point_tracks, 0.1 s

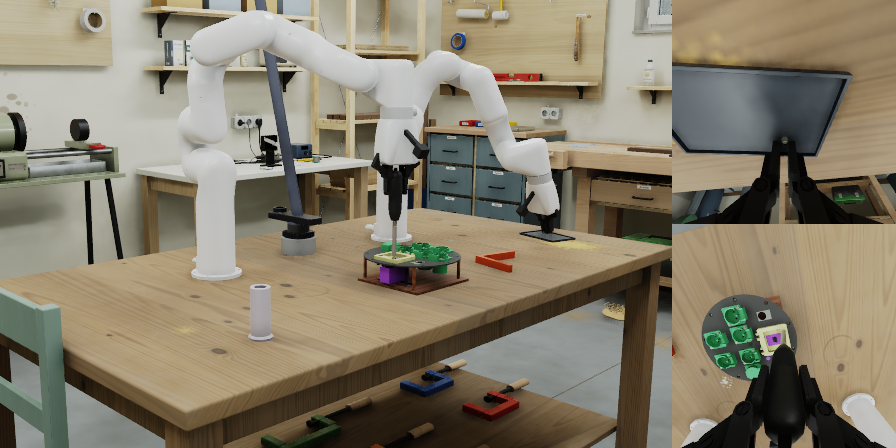R 138 -92 1862, 0 99 16, -84 8 -53, 31. L 672 2 2562, 23 92 32, -53 -16 83, 8. Camera 498, 0 -98 -18
0: (395.4, 131.0, 1.842)
1: (403.4, 182.5, 1.875)
2: (385.6, 183.8, 1.848)
10: (540.3, 188.5, 2.524)
11: (542.6, 223.0, 2.574)
12: (549.2, 224.4, 2.551)

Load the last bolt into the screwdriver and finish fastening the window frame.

0: (395.4, 131.0, 1.842)
1: (398.1, 182.9, 1.867)
2: (391.1, 183.4, 1.856)
10: (540.4, 188.5, 2.524)
11: (543.2, 223.2, 2.572)
12: (548.6, 224.3, 2.553)
